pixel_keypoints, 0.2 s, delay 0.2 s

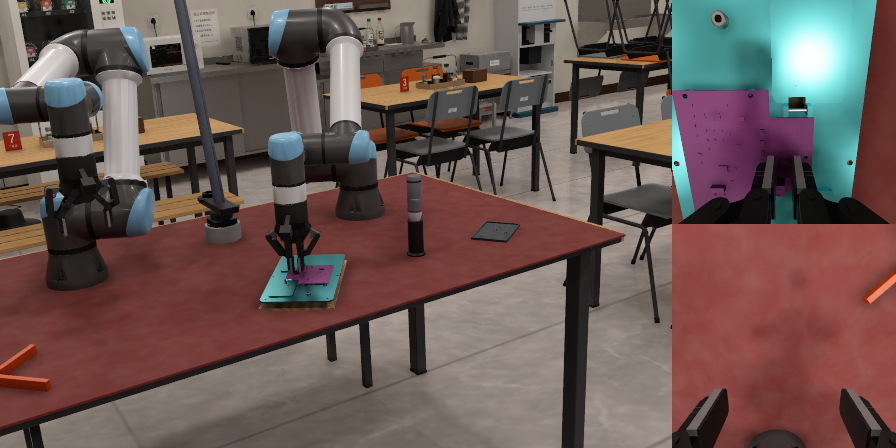R -517 1 1582, 6 95 30, -86 20 -47, 81. L -93 88 1768, 7 95 30, -99 3 13, 11. Camera 1427, -6 -95 -30

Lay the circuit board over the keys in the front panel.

R242415500 L455481500450555501469555500
